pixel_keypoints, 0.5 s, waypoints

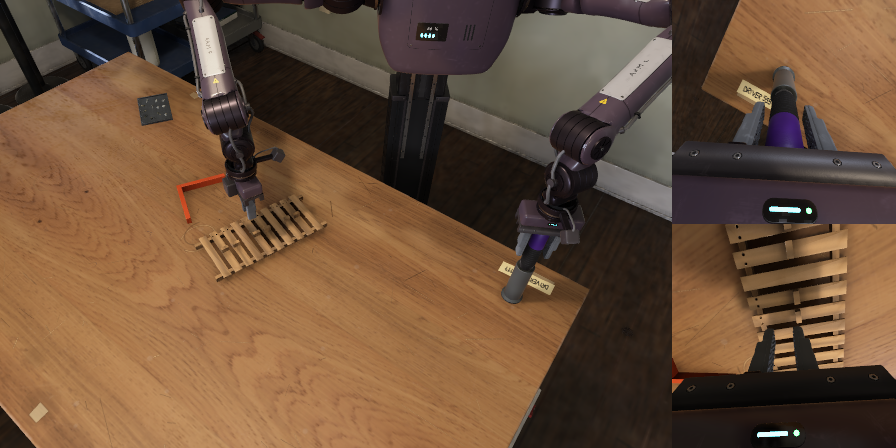R -209 -33 1201, -1 66 75, 50 65 -57, 21. L 406 54 1024, -1 66 75, -99 -11 8, 44. Base. Camera 964, 1 -66 -75

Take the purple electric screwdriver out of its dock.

R406423500 L713484510677540509709545509 B500500500
